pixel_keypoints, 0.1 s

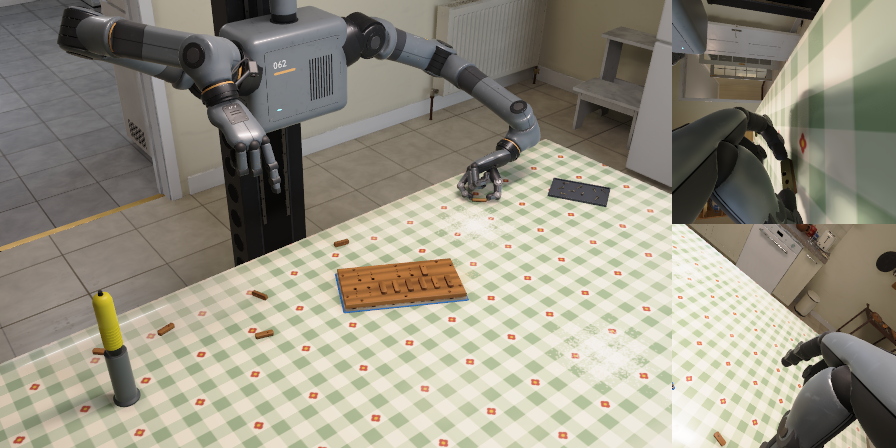R -148 -87 1242, 2 84 55, 58 43 -69, 71, tips 17 -13 122, 29 105 124, 6 44 75, -13 40 67. L 373 -63 1802, -10 97 -22, 99 11 3, 18, tips 17 -23 107, 26 -70 109, 6 -45 65, -13 -42 58. Base. Camera 950, -2 -84 -55

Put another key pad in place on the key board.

R411333500404412501431442498t500500500i500500500m500500500r500500501 L644398502646464502638463502t501496499i500503499m500500500r500500500 B500500500
